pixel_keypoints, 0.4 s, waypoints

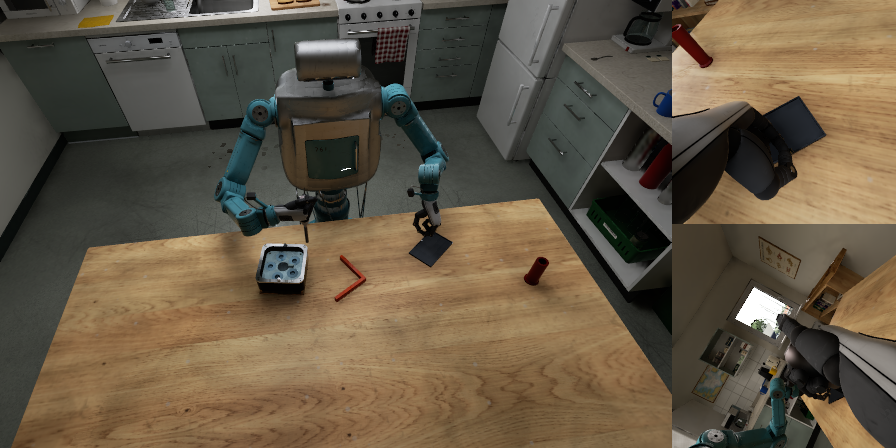R -63 -101 1175, 63 -73 26, 76 52 -40, 0, tips 66 95 79, 21 31 68, 5 32 59. L 302 28 1424, -42 62 66, -71 -68 18, 0, tips 18 -41 106, 19 -54 108, 7 -45 63. Base. Camera 1902, -3 -67 -75

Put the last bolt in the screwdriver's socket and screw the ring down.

R452492499476447500481451500t498500501i500501496m501503498 L591490488562503484564511485t503484490i503515490m500500500 B500500500
